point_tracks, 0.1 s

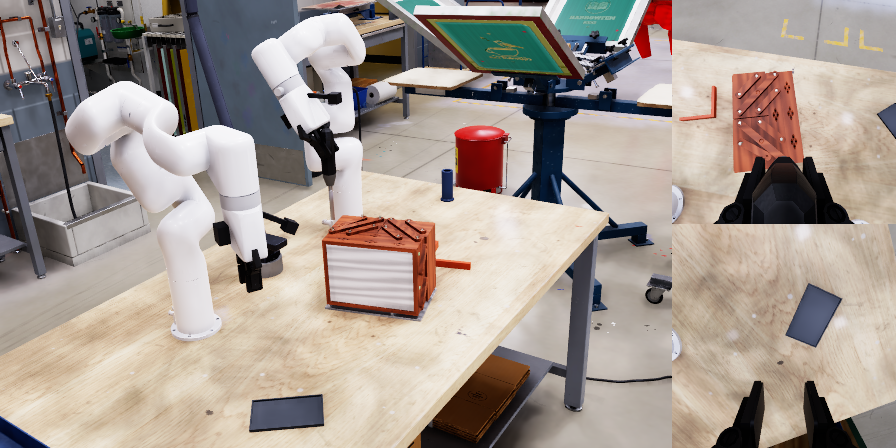R -168 100 1378, 6 92 39, 43 33 -84, 34. L -25 -186 1690, 53 84 9, -45 37 -81, 32. Camera 907, -7 -92 -39
0: (241.8, 217.5, 1.331)
1: (244.4, 268.8, 1.401)
2: (253.6, 279.6, 1.355)
10: (297.8, 102.4, 1.680)
11: (319.5, 148.4, 1.670)
12: (329.5, 142.4, 1.711)

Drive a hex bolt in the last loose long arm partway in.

0: (241.8, 217.4, 1.332)
1: (244.4, 268.7, 1.401)
2: (253.6, 279.5, 1.355)
10: (297.8, 102.4, 1.680)
11: (322.6, 146.6, 1.682)
12: (326.5, 144.2, 1.699)
